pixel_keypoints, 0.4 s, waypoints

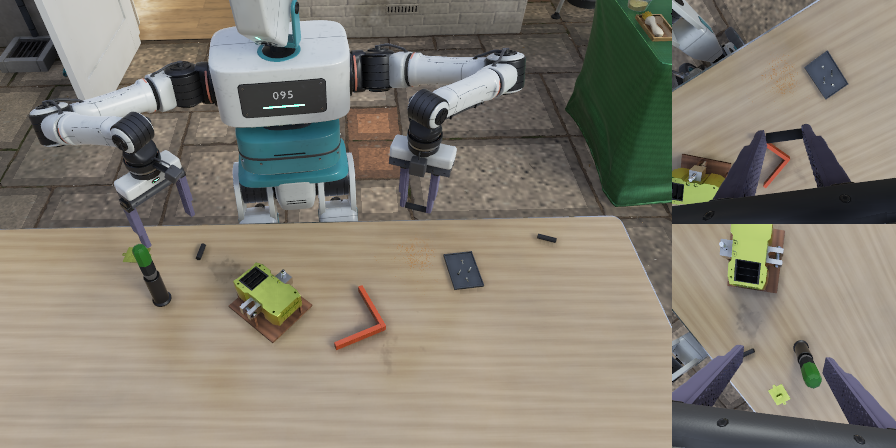R -372 3 1218, 3 67 74, -66 57 -49, 108. L 182 -47 1242, 3 66 75, 94 25 -25, 49. Base. Camera 1173, -3 -67 -75

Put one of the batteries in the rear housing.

R317442500355476500308526500 L584408500593473501566463499 B480500500
